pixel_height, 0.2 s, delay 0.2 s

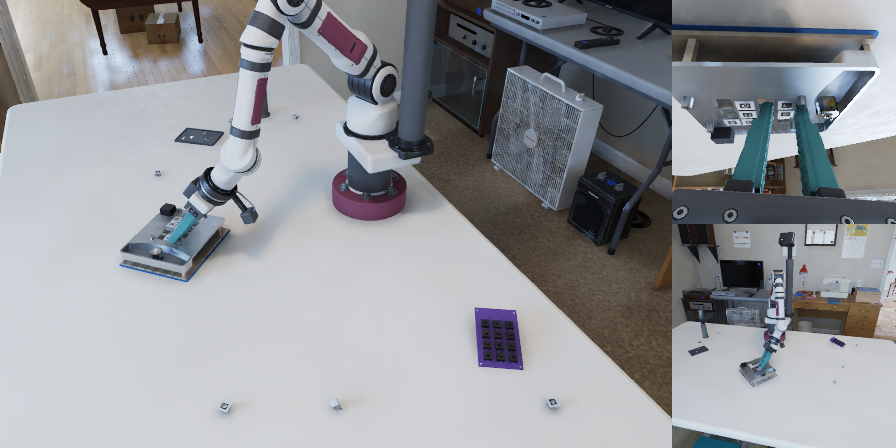R -316 672 897, -61 78 12, -32 -11 -94, 21. Camera 721, 0 59 81, 100 0 0

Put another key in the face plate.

R178231054500500500500
